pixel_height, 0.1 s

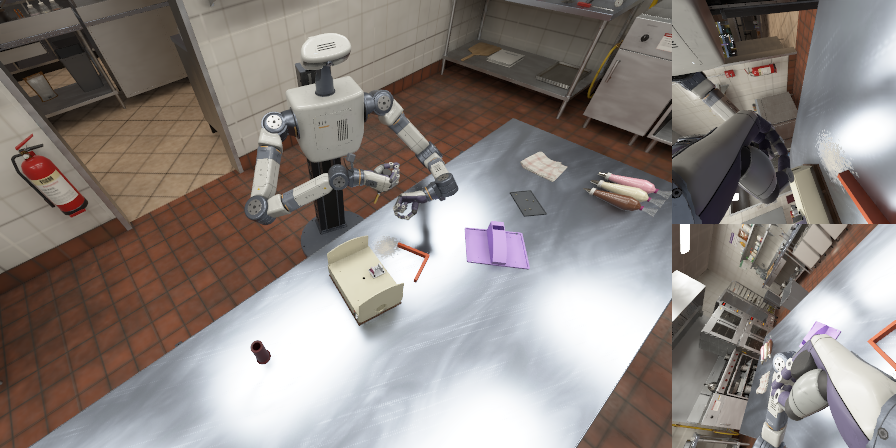R 175 759 921, 77 0 64, 62 22 -75, 0, tips 15 31 122, 20 38 121, 4 34 118, -10 38 74, -22 37 73. L 185 978 872, -53 54 -65, 77 -2 -64, 0, tips 17 -39 106, 19 -52 108, 7 -43 71, -10 -40 63, -22 -40 56. Base. Camera 1075, -5 75 66, 100 7 0

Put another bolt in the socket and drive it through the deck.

R398169316482502526500t502516495i495488491m500499500r500502491l500502486 L398218098t500499499i500502499m500500500r500500500l500500500
